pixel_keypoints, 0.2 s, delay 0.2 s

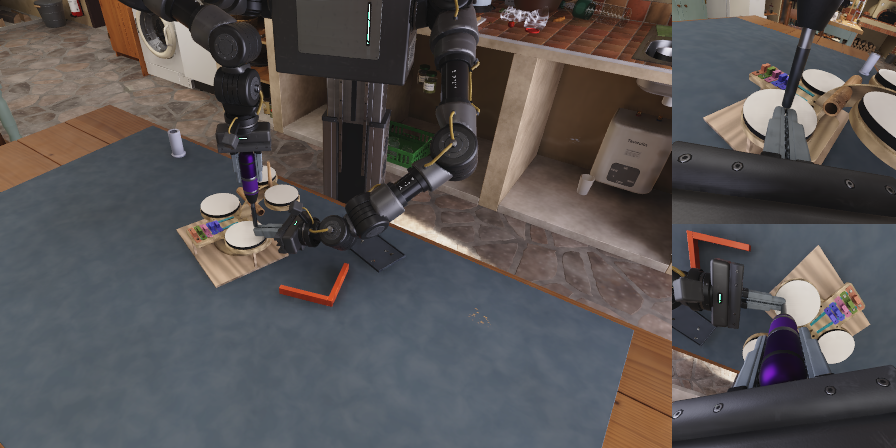R -195 -109 1053, -1 78 62, -99 6 -9, 34. L -185 16 1145, -91 -3 40, 34 -58 74, 2. Camera 823, 0 -78 -62

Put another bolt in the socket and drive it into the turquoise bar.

R407355501422430494404425508 L467510500425505497423510502
